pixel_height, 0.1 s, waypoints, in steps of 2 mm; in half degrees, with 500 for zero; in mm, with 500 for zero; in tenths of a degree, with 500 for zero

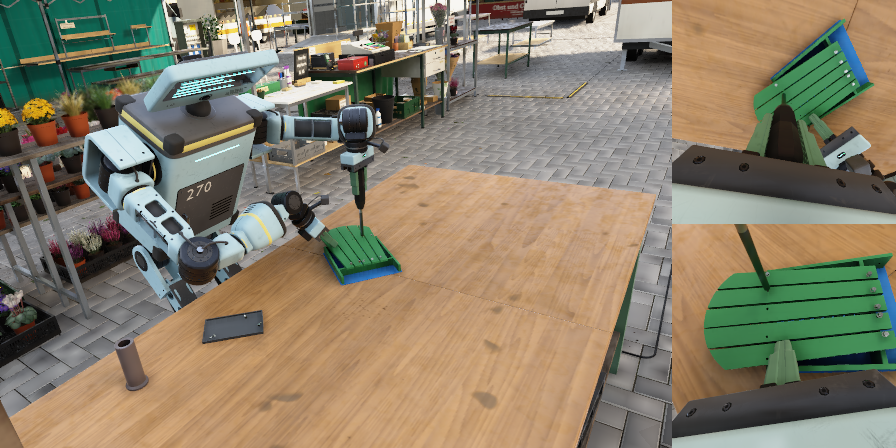R -70 678 1351, 57 78 26, 41 0 -91, 0. L 24 526 1402, -1 100 1, -58 0 -81, 32. Base. Camera 1484, -4 41 91, 100 9 0

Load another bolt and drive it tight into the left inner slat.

R332243402500500500500 L359187479500500500468 B500500500
